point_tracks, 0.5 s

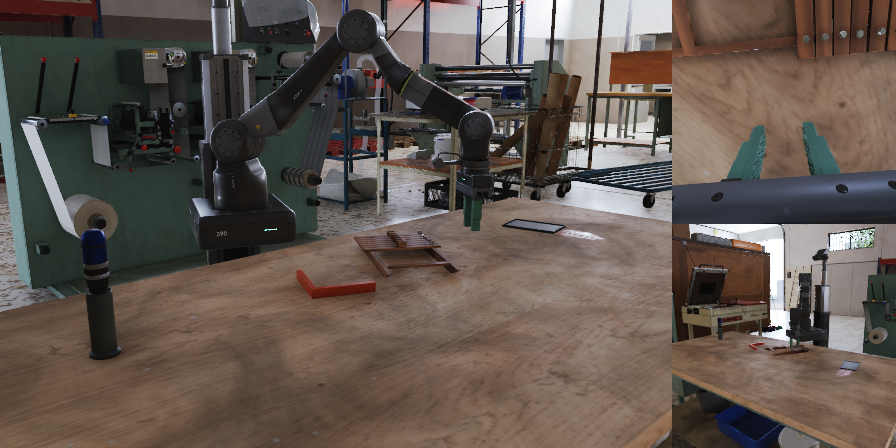R 320 -1 1472, 0 97 23, -16 -22 96, 36. Base. Camera 420, -1 -97 -23
0: (473.2, 172.0, 1.445)
1: (475.2, 225.3, 1.445)
2: (466.5, 219.9, 1.499)
base: (0.000, 0.000, 0.000)

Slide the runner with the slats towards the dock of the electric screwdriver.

0: (473.1, 172.0, 1.446)
1: (475.4, 225.3, 1.446)
2: (466.6, 220.0, 1.500)
base: (0.049, -0.116, -0.001)
